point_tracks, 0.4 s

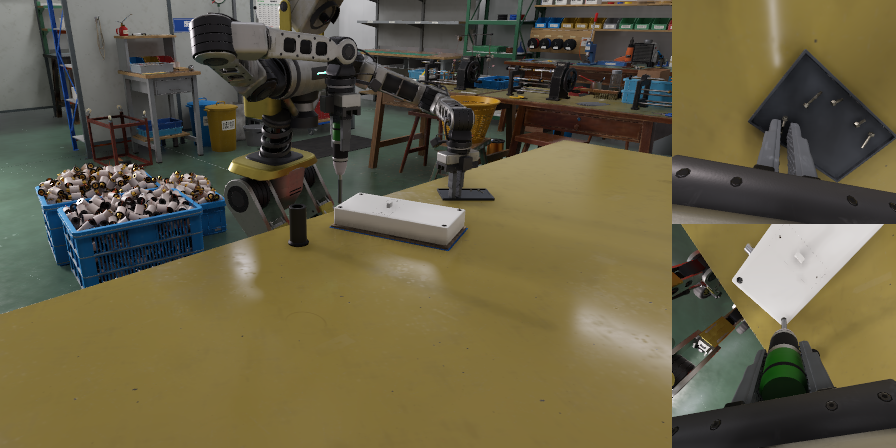R 10 -189 1275, 0 93 36, 46 31 -83, 36. L 340 -89 1547, 0 93 36, 90 -16 41, 10. Base. Camera 490, 0 -93 -36
0: (339.2, 90.8, 1.232)
1: (333.9, 140.6, 1.298)
2: (345.0, 145.2, 1.251)
10: (457.5, 150.6, 1.504)
11: (458.2, 191.1, 1.553)
12: (449.8, 192.4, 1.541)
base: (0.000, 0.000, 0.000)

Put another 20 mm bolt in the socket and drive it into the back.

0: (339.2, 83.4, 1.226)
1: (334.7, 134.1, 1.288)
2: (343.9, 137.7, 1.249)
10: (457.2, 152.4, 1.506)
11: (458.0, 192.8, 1.555)
12: (449.5, 194.2, 1.543)
